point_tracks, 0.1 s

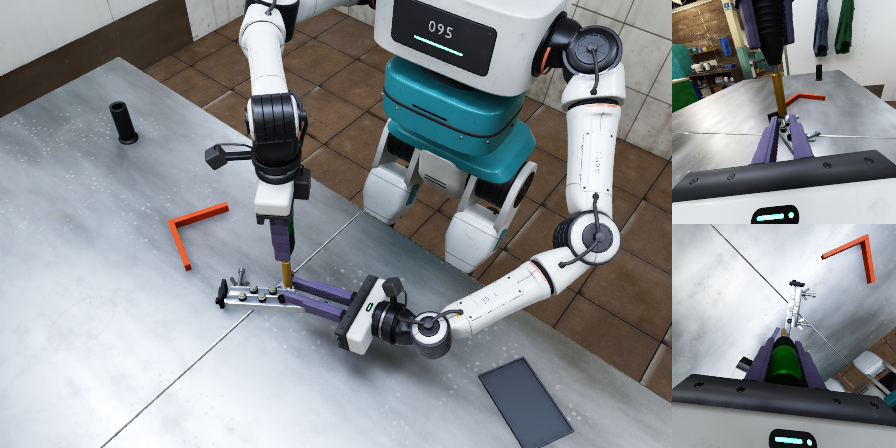R -84 30 947, -1 65 76, 8 -76 65, 36. L -73 120 1042, -87 -23 43, 46 -68 57, 20. Base. Camera 1723, 1 -65 -76
0: (278.9, 190.9, 0.856)
1: (281.1, 255.3, 0.929)
2: (285.9, 228.5, 0.965)
10: (353.7, 309.3, 0.990)
11: (299.9, 281.7, 1.053)
12: (288.9, 298.2, 1.030)
base: (0.000, 0.000, 0.000)

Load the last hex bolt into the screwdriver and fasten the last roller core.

0: (274.3, 187.9, 0.857)
1: (278.5, 243.7, 0.942)
2: (280.2, 234.2, 0.954)
10: (358.9, 313.2, 0.992)
11: (302.3, 289.4, 1.050)
12: (296.8, 297.8, 1.038)
